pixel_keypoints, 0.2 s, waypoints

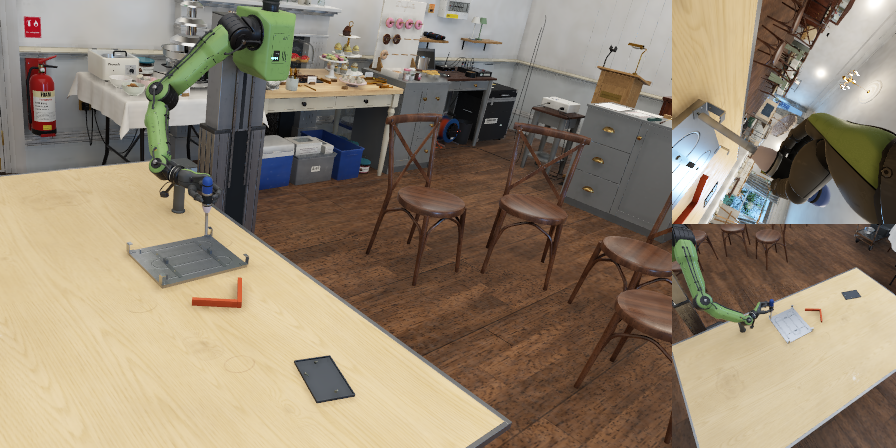R -409 -79 1889, 40 53 -75, 90 -9 43, 25, tips 15 27 124, 24 67 125, 6 67 125, -10 43 56. Base. Camera 1657, 15 -90 -40

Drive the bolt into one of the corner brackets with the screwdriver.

R361435503366461504375460501t500526491i498486496m499487495r500500500 B500500500
